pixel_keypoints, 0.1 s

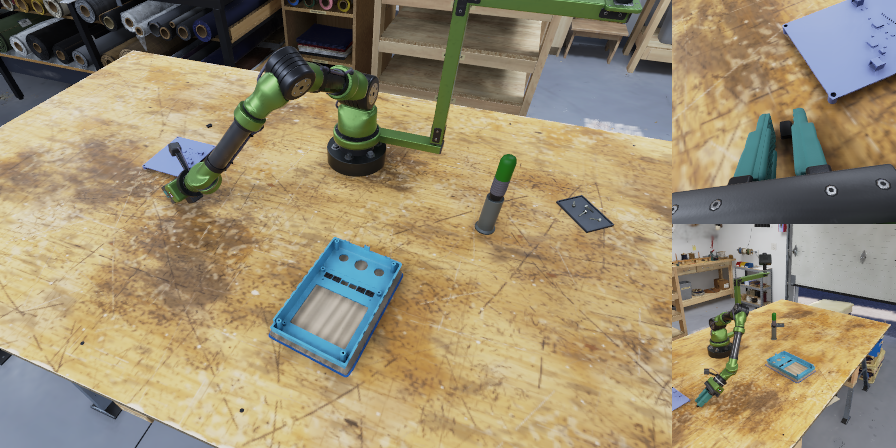R -434 -93 1078, -64 5 77, 61 -58 54, 20. Camera 1481, -2 -70 -72

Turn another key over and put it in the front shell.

R353438501332452502342442498
